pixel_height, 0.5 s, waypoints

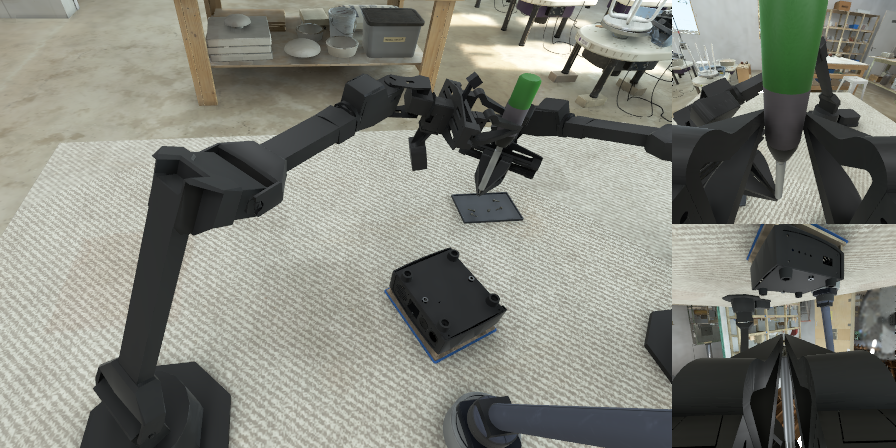R 296 456 531, -51 27 -82, 85 0 -53, 2. L 291 312 524, 98 17 -3, -3 -1 -100, 32. Camera 625, 3 73 68, 100 -5 0

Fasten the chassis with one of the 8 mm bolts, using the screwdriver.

R481188170500500500498 L508123314500500500496
